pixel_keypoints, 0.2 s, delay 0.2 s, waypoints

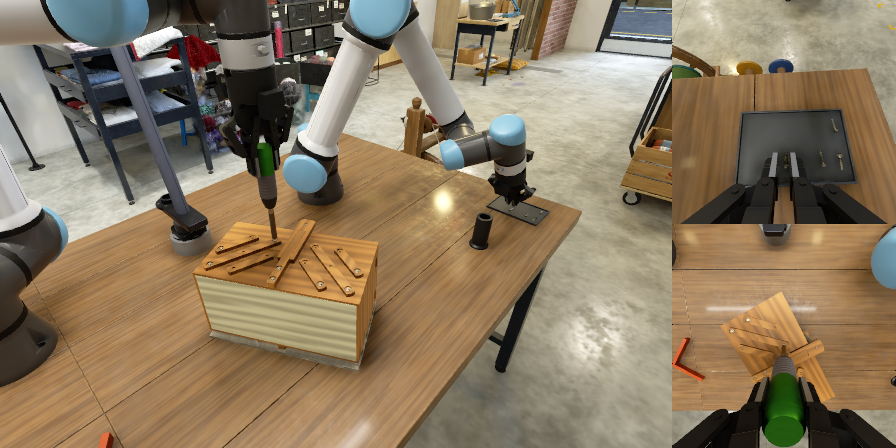R -122 -108 637, 3 82 57, 70 -42 58, 31. L 505 -74 1091, 39 52 76, 67 41 -62, 10. Camera 619, -3 -82 -57

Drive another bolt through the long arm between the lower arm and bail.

R416296505417411509437399500 L672421500
